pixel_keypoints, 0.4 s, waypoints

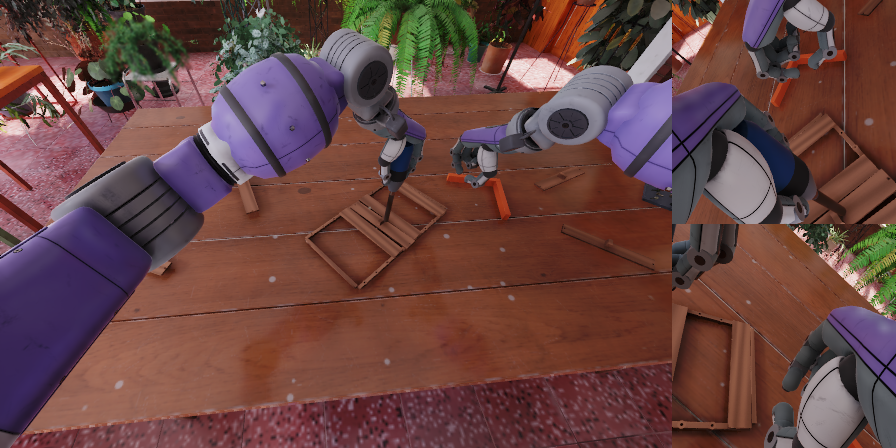R 257 -91 534, 0 64 77, -29 -73 61, 5, tips 17 33 107, 18 61 108, 7 44 74, -10 40 66. L 112 -93 497, -3 65 76, -82 42 -39, 27, tips 16 -24 124, 22 -67 125, 4 -64 123, -12 -66 122. Base. Head -5 50. Camera 484, 0 -64 -77

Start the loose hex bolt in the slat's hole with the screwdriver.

R652348500628436503623426496t500500500i500500500m500500500r500500499 L571346528551438529563429517t503473491i498516495m499503499r500500500 E499500
